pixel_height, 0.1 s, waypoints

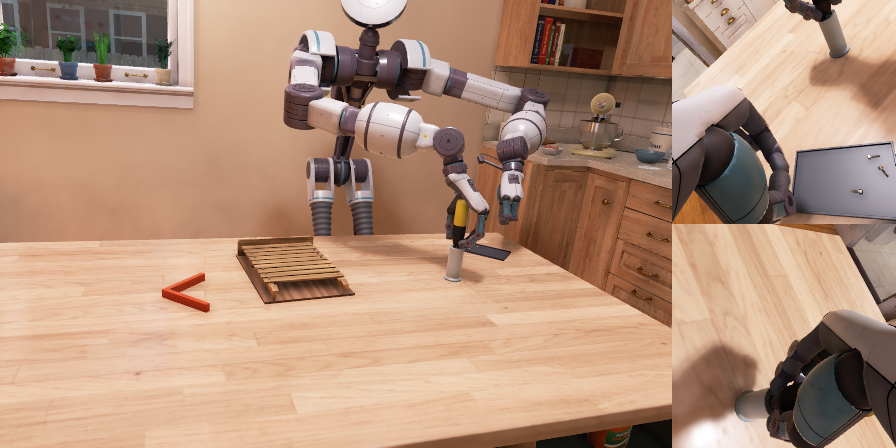R 362 419 1361, -25 97 2, 76 21 -62, 21, tips 22 38 153, 34 77 155, 9 81 154. L 569 444 1613, 0 100 0, 6 0 100, 0, tips 24 -50 133, 28 -64 135, 9 -55 88. Base. Camera 539, 2 29 96, 100 -8 0

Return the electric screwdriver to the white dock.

R457235122500500500498t501501500i500500499m499500499 L502223095500500499501t500498499i500501499m500500499 B501499500
